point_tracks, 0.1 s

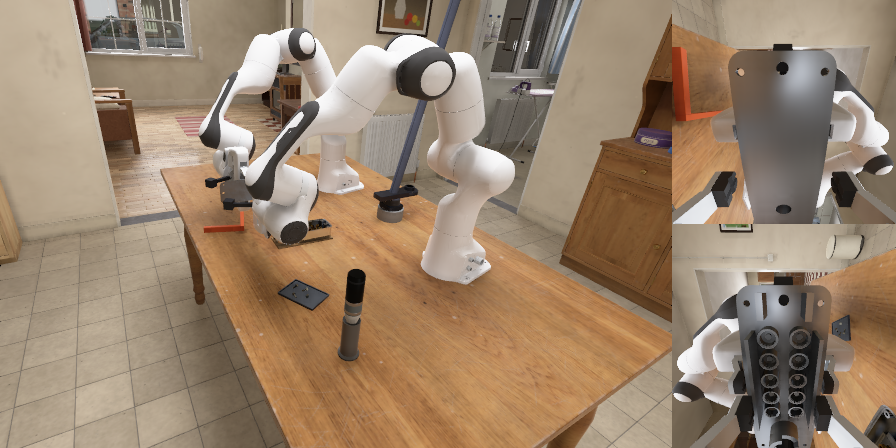R -266 -113 1141, 50 42 -76, -7 89 45, 47. L -241 -97 1113, -51 -42 75, 7 -89 -45, 79. Camera 630, 6 -89 -45
0: (235.0, 172.8, 1.232)
1: (246.4, 175.2, 1.126)
2: (247.2, 195.8, 1.156)
10: (268.1, 205.9, 1.023)
11: (252.5, 173.9, 1.091)
12: (253.2, 205.4, 1.135)

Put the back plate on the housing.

0: (235.0, 172.7, 1.232)
1: (246.4, 176.5, 1.128)
2: (247.1, 194.2, 1.154)
10: (267.3, 205.3, 1.029)
11: (251.7, 173.4, 1.096)
12: (252.4, 204.9, 1.141)
